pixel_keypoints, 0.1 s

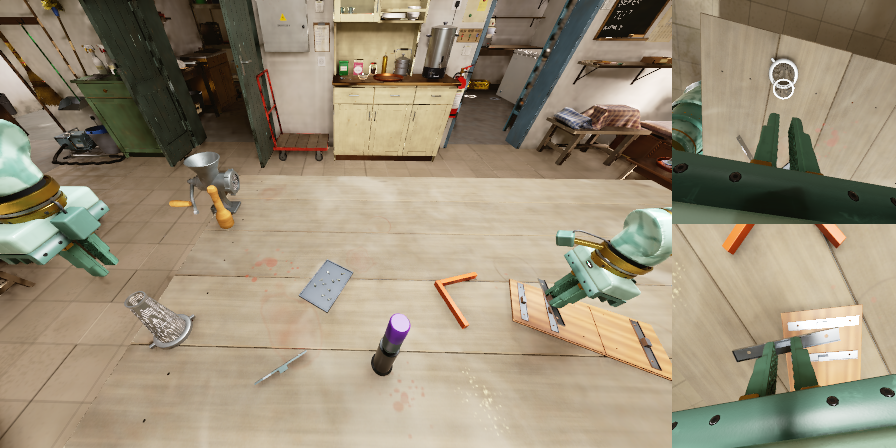R 487 162 496, -18 72 67, 33 -59 73, 17. L -392 68 376, 0 73 68, 2 -68 73, 12. Base. Camera 1339, 0 -73 -68

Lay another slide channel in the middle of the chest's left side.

R787569521737621534733610508 L202476501274547500259571500
